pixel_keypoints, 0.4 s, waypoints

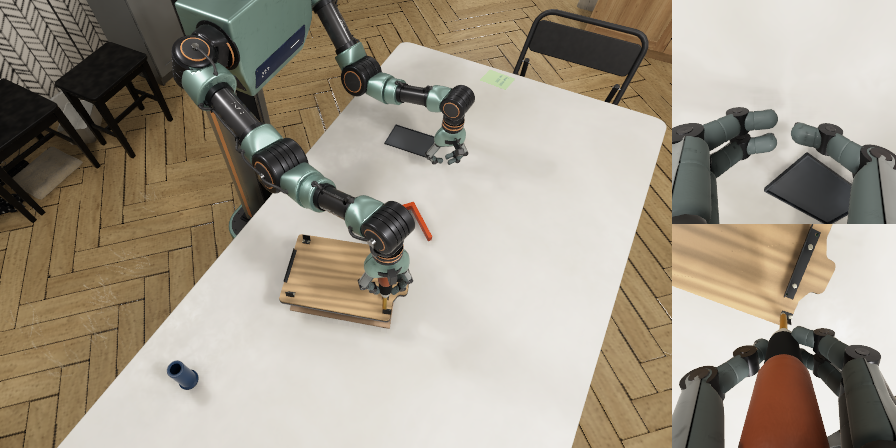R 107 136 959, 7 56 83, 97 -22 6, 19, tips 0 -20 145, 12 15 146, -12 16 146. L 334 -192 1368, 5 55 83, -98 18 -5, 11, tips 0 15 130, 12 -13 131, -12 -13 131. Base. Camera 1088, -5 -56 -83

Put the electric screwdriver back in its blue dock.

R549544477543588480554584479t500531484i500475488m500474487 L613364500603406500610405500t500499500i500500500m500501500 B500500500
